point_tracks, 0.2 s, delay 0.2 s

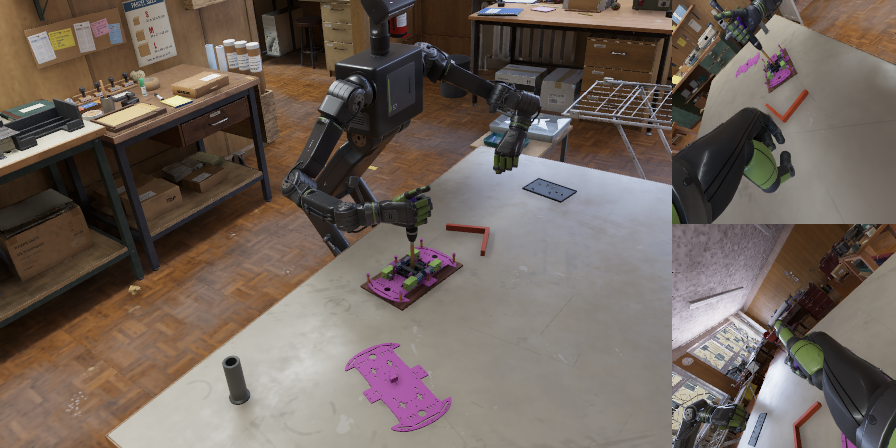R 244 -77 1552, 80 -41 43, 57 33 -75, 0, tips 67 95 80, 22 48 78, 5 46 77, -12 44 76, -29 46 76. L 529 -163 1849, 9 85 52, 63 -45 63, 4, tips 17 -33 107, 18 -61 108, 6 -44 74, -10 -40 66, -21 -39 59. Base. Camera 1759, -9 -85 -52
0: (392.4, 212.1, 1.500)
1: (424.1, 192.9, 1.560)
2: (429.3, 195.1, 1.545)
3: (0.067, 0.095, 0.080)
4: (0.022, 0.048, 0.078)
5: (0.005, 0.046, 0.077)
6: (-0.012, 0.044, 0.076)
7: (-0.029, 0.046, 0.076)
10: (504.5, 136.3, 1.787)
11: (503.8, 169.9, 1.857)
12: (500.3, 173.0, 1.841)
13: (0.017, -0.033, 0.107)
14: (0.018, -0.061, 0.108)
15: (0.006, -0.044, 0.074)
16: (-0.010, -0.040, 0.066)
17: (-0.021, -0.039, 0.059)
base: (0.000, 0.000, 0.000)

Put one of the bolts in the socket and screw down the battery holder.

0: (391.9, 212.9, 1.502)
1: (423.6, 193.9, 1.562)
2: (428.8, 196.1, 1.547)
3: (0.064, 0.095, 0.080)
4: (0.022, 0.048, 0.074)
5: (0.005, 0.046, 0.074)
6: (-0.012, 0.044, 0.073)
7: (-0.029, 0.045, 0.074)
10: (504.5, 136.2, 1.787)
11: (503.8, 169.9, 1.857)
12: (500.3, 172.9, 1.841)
17: (-0.021, -0.040, 0.059)
